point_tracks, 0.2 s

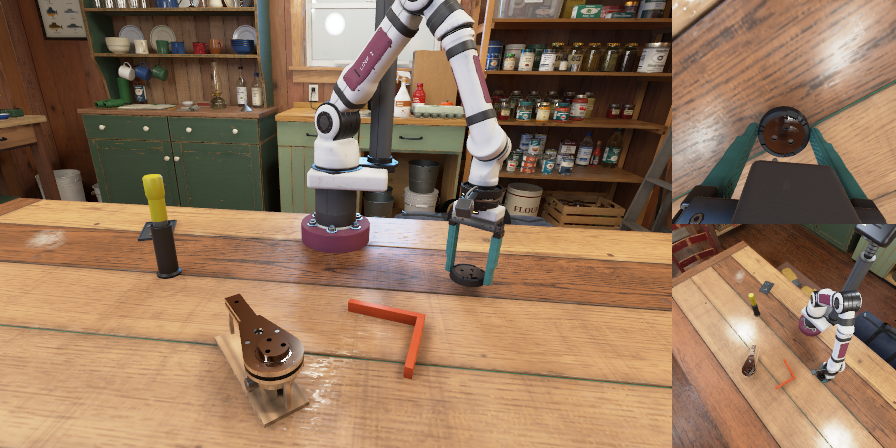R 256 91 728, -1 93 37, 73 26 -63, 66. Camera 395, 1 -93 -38
0: (476.9, 212.0, 0.683)
1: (447.1, 263.0, 0.755)
2: (489.6, 278.2, 0.701)

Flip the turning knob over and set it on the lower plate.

0: (474.4, 207.1, 0.671)
1: (448.0, 259.4, 0.744)
2: (483.3, 274.7, 0.689)
